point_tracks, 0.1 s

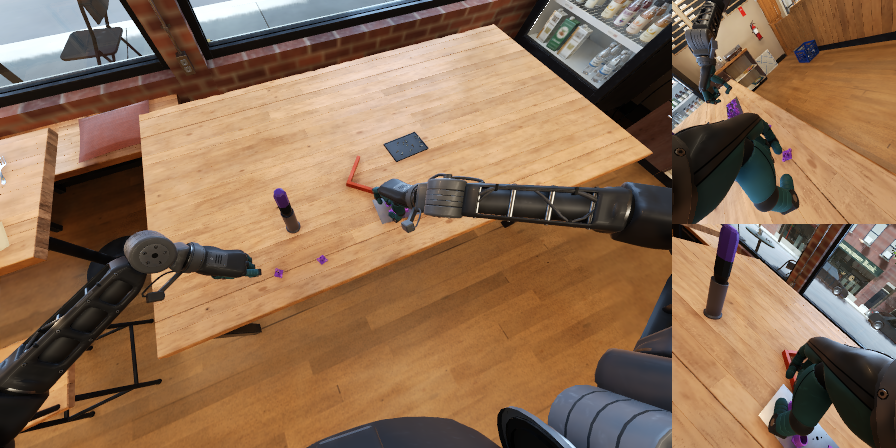R 142 -42 660, 0 41 91, -57 -75 33, 19, tips 17 23 106, 17 71 108, 7 43 74, -10 40 66. L -247 138 612, 0 41 91, -100 7 -3, 20, tips 17 -23 107, 17 -71 108, 7 -44 74, -10 -40 66. Base. Head -15 66. Camera 702, 0 -41 -91
0: (394.2, 185.3, 0.551)
1: (388.7, 213.5, 0.654)
2: (380.0, 203.6, 0.667)
3: (0.017, 0.023, 0.106)
4: (0.017, 0.071, 0.108)
5: (0.007, 0.043, 0.074)
6: (-0.010, 0.040, 0.066)
10: (221.8, 263.7, 0.503)
11: (234.7, 275.4, 0.611)
12: (249.6, 274.4, 0.612)
13: (0.017, -0.023, 0.107)
14: (0.017, -0.071, 0.108)
15: (0.007, -0.044, 0.074)
16: (-0.010, -0.040, 0.066)
base: (0.000, 0.000, 0.000)
head: (-0.256, 1.148)

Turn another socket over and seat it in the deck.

0: (394.2, 185.4, 0.551)
1: (388.7, 213.6, 0.654)
2: (379.9, 203.6, 0.667)
10: (242.7, 253.8, 0.532)
11: (251.4, 265.9, 0.642)
12: (265.7, 266.4, 0.641)
13: (0.017, -0.022, 0.107)
head: (-0.255, 1.149)
